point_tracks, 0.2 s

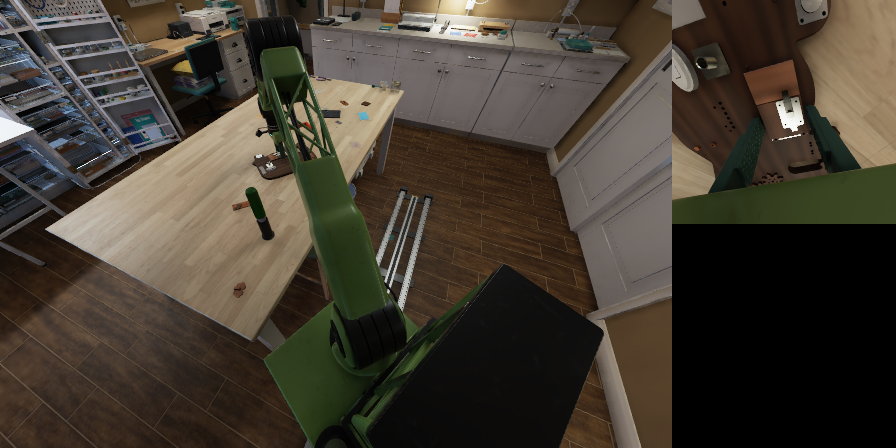R -287 -363 1179, 0 62 78, -50 -68 54, 56. Base. Camera 710, 0 -63 -78
0: (275.0, 131.6, 1.085)
1: (282.5, 157.0, 1.158)
2: (277.2, 149.6, 1.199)
base: (0.000, 0.000, 0.000)

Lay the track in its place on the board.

0: (273.8, 127.1, 1.067)
1: (281.5, 153.2, 1.140)
2: (276.1, 145.8, 1.181)
